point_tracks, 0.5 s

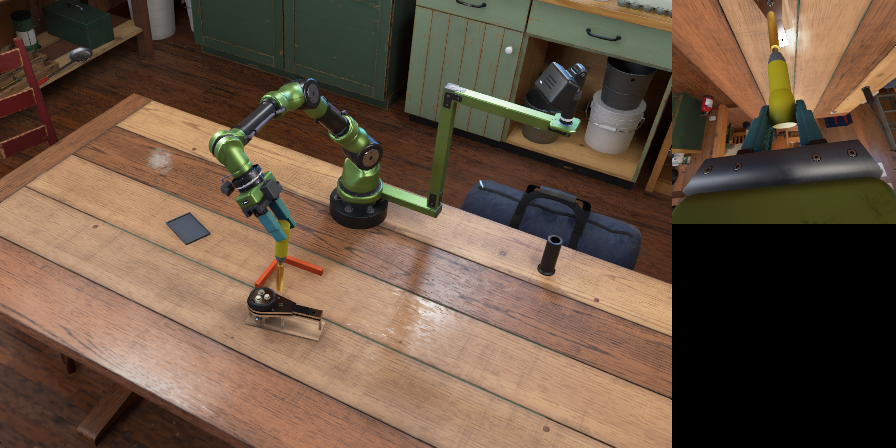R -113 12 1579, 53 78 33, 40 -57 72, 34. Camera 1348, 3 -76 -65
0: (252.0, 184.4, 1.539)
1: (277.4, 235.7, 1.559)
2: (288.6, 221.3, 1.598)

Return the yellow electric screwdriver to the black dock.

0: (303.5, 190.0, 1.494)
1: (331.2, 239.1, 1.530)
2: (335.8, 226.1, 1.564)
